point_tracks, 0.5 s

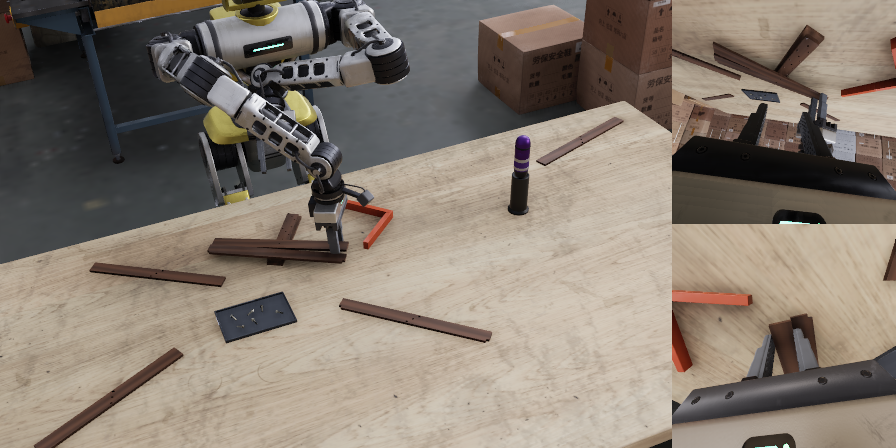R 1 40 1814, 12 80 59, -20 60 -78, 28. L -134 -128 1874, 12 97 -20, 99 -11 3, 46. Base. Camera 1139, -7 -81 -59
0: (328.5, 196.1, 1.743)
1: (337.6, 234.9, 1.832)
2: (333.3, 248.5, 1.795)
10: (269.8, 114.7, 1.898)
11: (289.8, 163.9, 1.875)
12: (260.6, 167.2, 1.873)
base: (0.000, 0.000, 0.000)

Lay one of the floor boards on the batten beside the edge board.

0: (329.3, 196.8, 1.745)
1: (337.7, 237.4, 1.829)
2: (334.4, 247.3, 1.802)
